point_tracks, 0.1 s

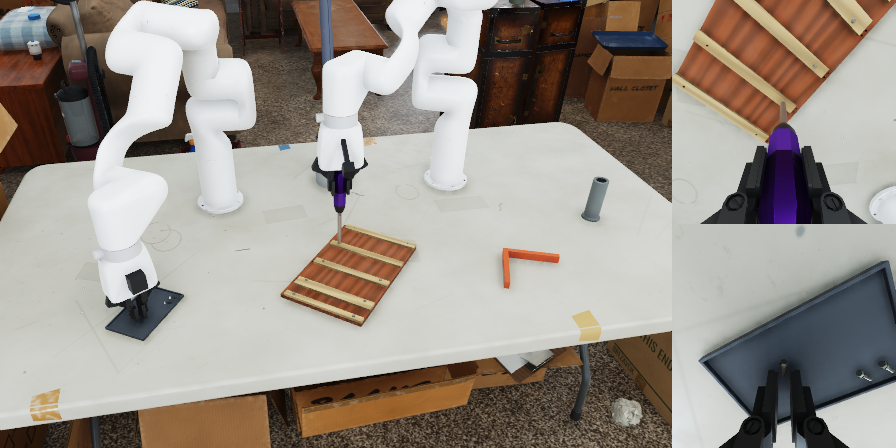R -417 177 1210, 0 83 56, 76 -36 54, 10. L 9 -94 1333, 0 84 54, -98 10 -16, 27. Camera 861, 0 -83 -56
0: (124.5, 262.1, 1.143)
1: (129.4, 310.5, 1.202)
2: (143.0, 304.1, 1.218)
10: (339.1, 134.3, 1.268)
11: (328.7, 183.3, 1.329)
12: (348.7, 181.5, 1.337)

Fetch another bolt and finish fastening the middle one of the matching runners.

0: (124.7, 264.0, 1.144)
1: (129.6, 312.2, 1.204)
2: (143.2, 305.8, 1.220)
10: (339.6, 136.1, 1.272)
11: (334.6, 184.5, 1.334)
12: (343.8, 183.7, 1.338)
